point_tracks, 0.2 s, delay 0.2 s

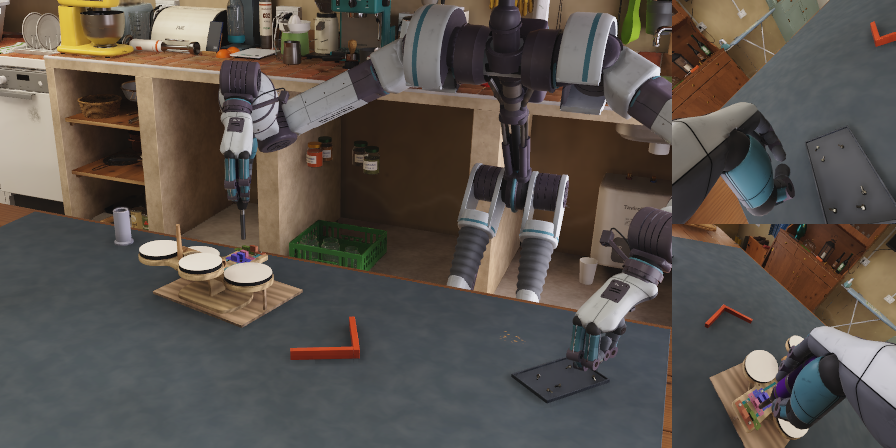R -206 -74 1729, 0 92 39, -11 39 -92, 25, tips 22 36 153, 33 81 154, 9 82 153. L 440 244 1341, -1 93 37, 78 -23 58, 0, tips 24 -44 134, 27 -72 136, 9 -54 93. Base. Camera 1547, 0 -93 -37
0: (239.2, 137.0, 1.682)
1: (243.8, 186.0, 1.749)
2: (239.3, 193.0, 1.708)
3: (0.022, 0.036, 0.153)
4: (0.033, 0.081, 0.154)
5: (0.009, 0.082, 0.153)
10: (601.4, 303.1, 1.297)
11: (595.7, 363.8, 1.347)
12: (588.8, 367.6, 1.336)
13: (0.024, -0.044, 0.134)
14: (0.027, -0.072, 0.136)
15: (0.009, -0.054, 0.093)
base: (0.000, 0.000, 0.000)

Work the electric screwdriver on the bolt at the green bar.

0: (239.4, 136.5, 1.682)
1: (243.2, 186.6, 1.742)
2: (240.1, 191.3, 1.715)
3: (0.023, 0.063, 0.143)
4: (0.032, 0.070, 0.150)
5: (0.009, 0.069, 0.148)
10: (601.8, 302.9, 1.298)
11: (596.0, 363.6, 1.347)
12: (589.1, 367.5, 1.336)
